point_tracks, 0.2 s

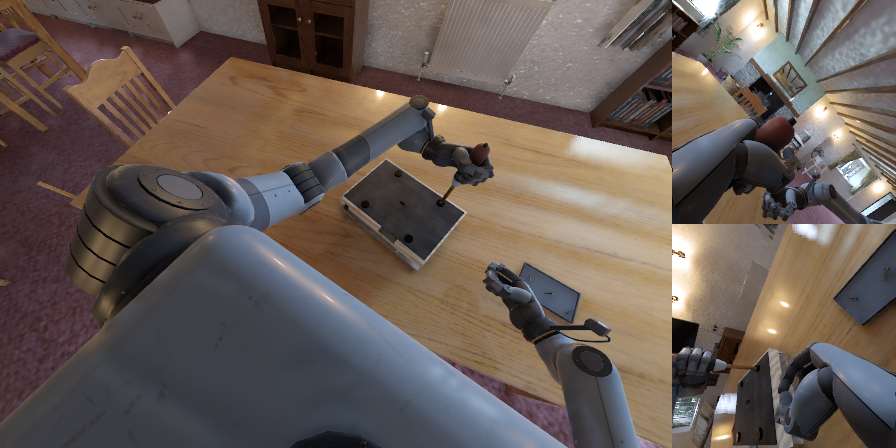R 362 109 552, -74 -60 30, 55 -29 79, 0, tips 17 39 107, 24 50 109, 6 44 72, -13 41 65. L 321 -87 505, 9 88 -47, -100 9 -3, 0, tips 38 -57 105, 24 -36 71, 6 -35 70, -12 -31 65. Base. Head 35 62. Camera 651, 0 -47 -88
0: (534.2, 303.1, 0.517)
1: (484.5, 269.8, 0.545)
2: (484.8, 266.2, 0.560)
3: (0.017, 0.039, 0.107)
4: (0.024, 0.050, 0.109)
5: (0.006, 0.044, 0.072)
6: (-0.013, 0.041, 0.065)
10: (461.3, 144.5, 0.561)
11: (475.8, 184.0, 0.505)
12: (484.7, 183.2, 0.505)
13: (0.038, -0.057, 0.105)
14: (0.024, -0.036, 0.071)
15: (0.006, -0.035, 0.070)
16: (-0.012, -0.031, 0.065)
base: (0.000, 0.000, 0.000)
head: (0.611, 1.086)

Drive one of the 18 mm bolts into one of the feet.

0: (534.3, 303.0, 0.517)
1: (484.5, 269.7, 0.545)
2: (484.8, 266.1, 0.561)
4: (0.024, 0.049, 0.108)
6: (-0.013, 0.041, 0.064)
10: (460.1, 146.2, 0.565)
11: (474.6, 185.1, 0.508)
12: (483.4, 184.4, 0.508)
13: (0.037, -0.060, 0.104)
14: (0.025, -0.045, 0.056)
15: (0.006, -0.043, 0.058)
16: (-0.013, -0.041, 0.055)
head: (0.609, 1.086)
